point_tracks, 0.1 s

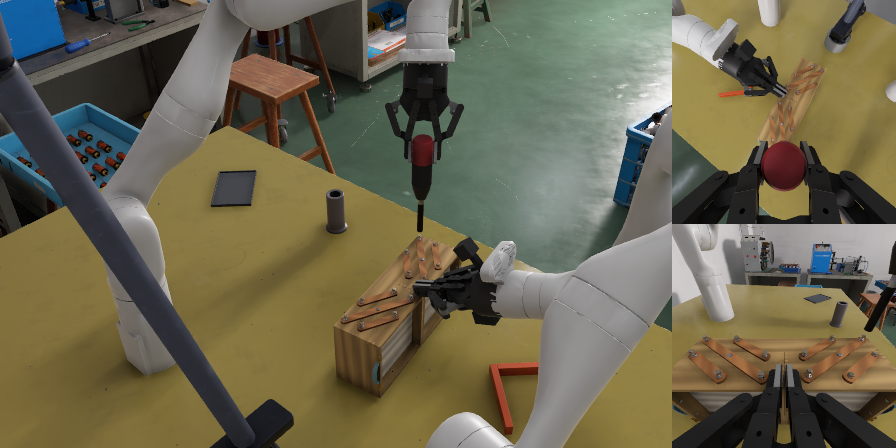R 156 109 1188, -75 0 66, 57 -51 64, 4. L 149 -128 1207, -2 99 13, -99 -4 12, 35. Camera 945, -4 -80 -60
0: (490.9, 291.8, 1.109)
1: (423.8, 291.4, 1.180)
2: (430.6, 283.4, 1.196)
10: (424.3, 76.9, 1.192)
11: (405.5, 147.8, 1.210)
12: (438.0, 148.5, 1.203)

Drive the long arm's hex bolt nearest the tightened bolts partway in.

0: (490.4, 293.9, 1.110)
1: (423.2, 294.6, 1.181)
2: (430.9, 285.5, 1.198)
10: (423.8, 80.3, 1.196)
11: (409.4, 150.9, 1.214)
12: (433.1, 151.5, 1.209)
